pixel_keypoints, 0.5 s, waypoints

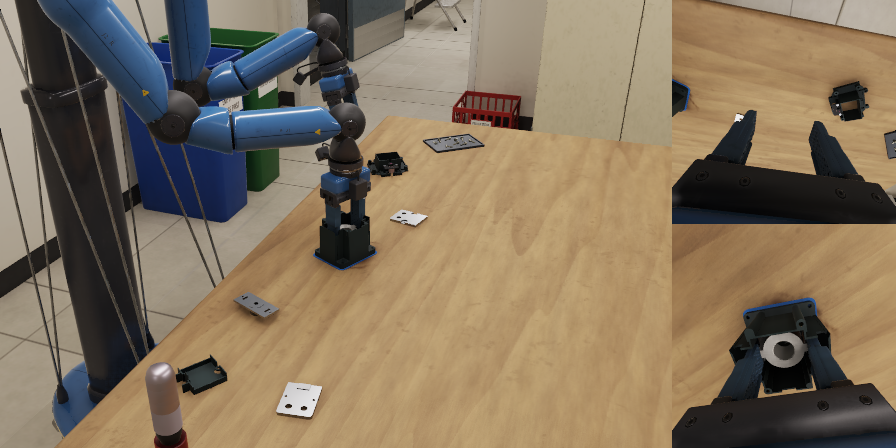R 20 5 1452, 0 89 46, 73 -32 60, 55. L 30 -236 1678, 26 90 35, 39 -43 81, 66. Base. Camera 737, -2 -89 -46

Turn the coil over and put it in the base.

R509426501496513503519498499 L499277500 B500500500
